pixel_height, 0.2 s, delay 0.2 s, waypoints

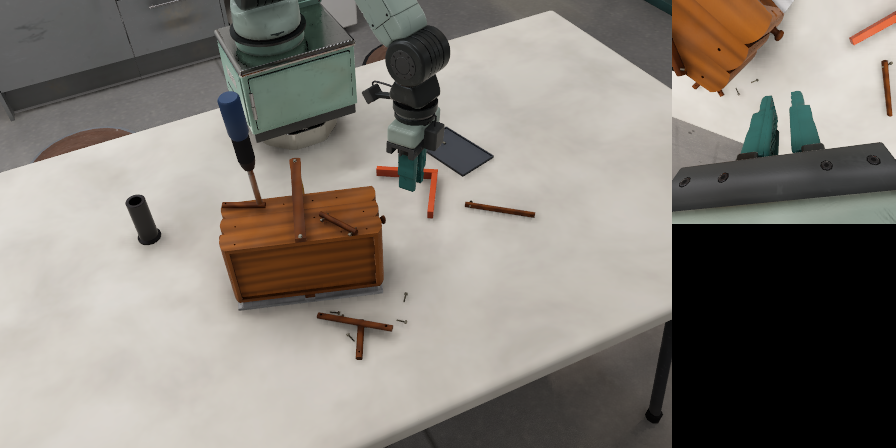R 72 720 823, -4 100 -8, 52 9 85, 17. Camera 920, -5 70 71, 100 8 0

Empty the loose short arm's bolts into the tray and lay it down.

R361188212505510496500
